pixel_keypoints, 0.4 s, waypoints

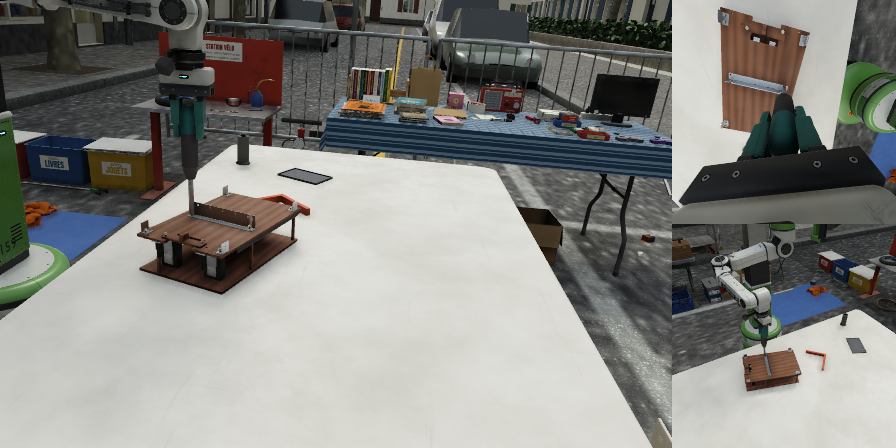R -291 -184 1095, -6 93 36, -100 -6 -2, 32. Base. Camera 1266, 7 -93 -36

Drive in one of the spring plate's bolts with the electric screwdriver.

R351271502358365502348364503
